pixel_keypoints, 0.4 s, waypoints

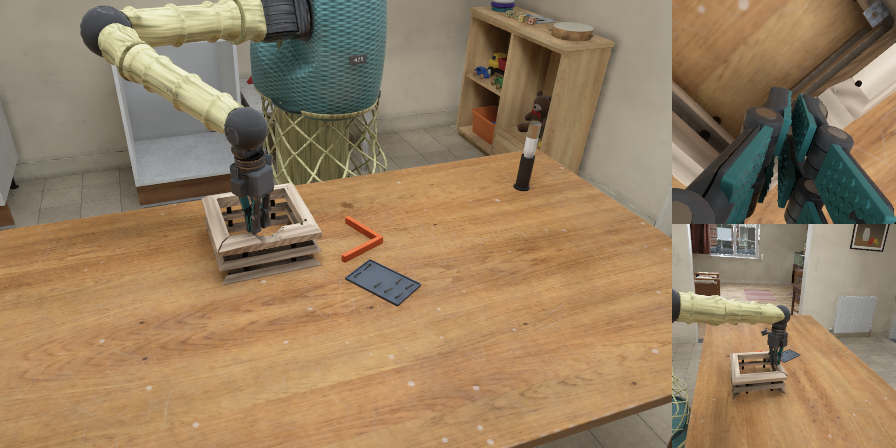R -177 -4 1277, 2 81 58, 79 34 -51, 5. Base. Camera 816, 1 -84 -54

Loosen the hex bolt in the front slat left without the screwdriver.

R414427502415494499422495506 B500500500
